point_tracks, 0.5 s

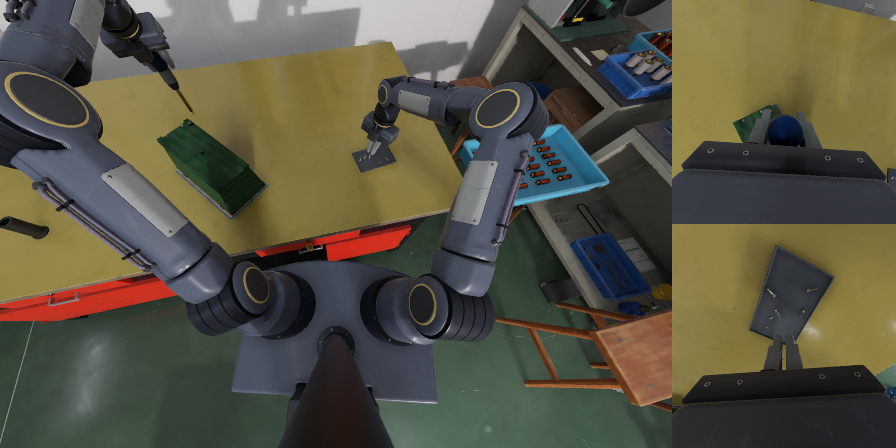R 129 -265 803, -12 39 91, 75 63 -17, 5. L -456 -417 585, -16 -6 98, 94 -31 14, 35. Base. Camera 1470, 0 -39 -92
0: (381.4, 121.8, 0.693)
1: (368.3, 146.7, 0.805)
2: (373.8, 150.7, 0.801)
10: (125.0, 25.9, 0.467)
11: (170.8, 60.5, 0.589)
12: (148.6, 65.0, 0.581)
base: (0.000, 0.000, 0.000)

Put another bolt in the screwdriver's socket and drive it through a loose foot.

0: (373.0, 129.1, 0.737)
1: (363.7, 152.5, 0.850)
2: (372.7, 154.9, 0.845)
10: (113.7, 35.9, 0.499)
11: (151.5, 67.7, 0.618)
12: (143.7, 69.4, 0.615)
